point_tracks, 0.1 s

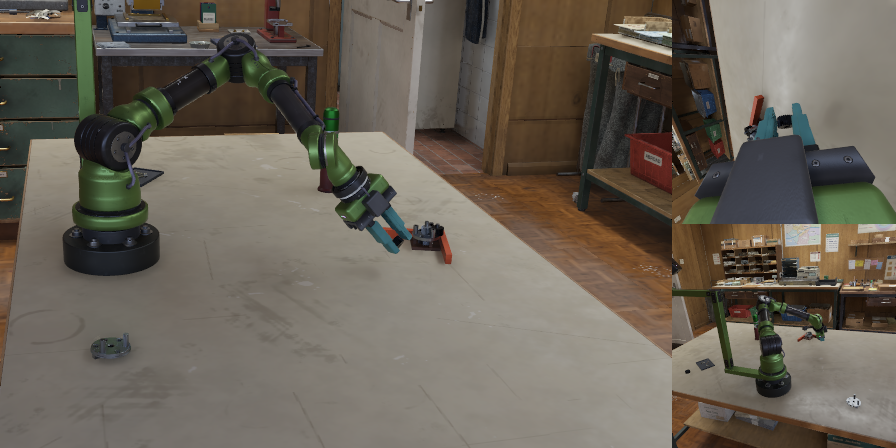R 110 29 1613, 60 70 38, -66 70 -25, 24. Camera 633, 5 -94 -34
0: (356.7, 191.2, 1.568)
1: (404.0, 230.4, 1.619)
2: (388.2, 247.8, 1.607)

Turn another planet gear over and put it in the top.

0: (364.2, 189.0, 1.570)
1: (403.9, 232.5, 1.627)
2: (395.9, 240.1, 1.624)
